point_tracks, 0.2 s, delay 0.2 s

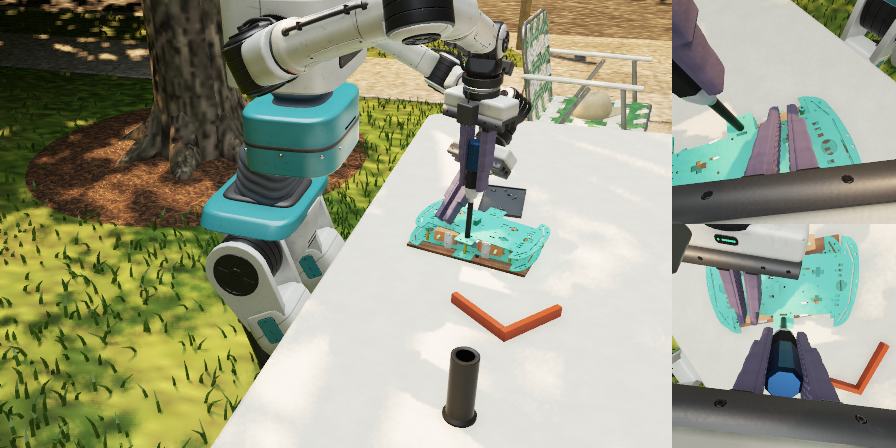R 255 -79 1190, 3 87 49, 66 35 -67, 28. L 218 -17 1276, -52 85 -7, -66 -35 67, 9. Base. Camera 658, -1 -88 -47
0: (478.0, 118.6, 1.131)
1: (462.5, 176.3, 1.206)
2: (483.2, 184.3, 1.174)
10: (475.5, 163.5, 1.285)
11: (439.2, 211.9, 1.286)
12: (450.5, 216.9, 1.266)
base: (0.000, 0.000, 0.000)

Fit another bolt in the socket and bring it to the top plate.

0: (477.8, 123.8, 1.137)
1: (464.2, 182.1, 1.207)
2: (480.5, 188.4, 1.182)
10: (475.7, 163.8, 1.285)
11: (439.2, 212.1, 1.286)
12: (450.7, 217.2, 1.266)
